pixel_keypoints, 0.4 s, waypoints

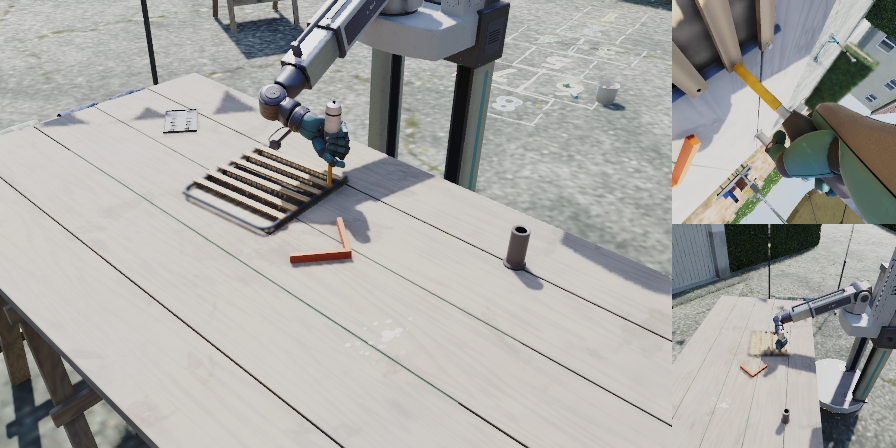R 12 -146 1514, 36 66 -66, 87 2 49, 0, tips 36 65 102, 19 31 74, 6 29 74, -9 26 70, -21 27 70. Base. Camera 853, 1 -83 -56

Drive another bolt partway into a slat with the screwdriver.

R497358487509412497516414498t497503498i501500488m500499498r501503483l504501480 B500500500
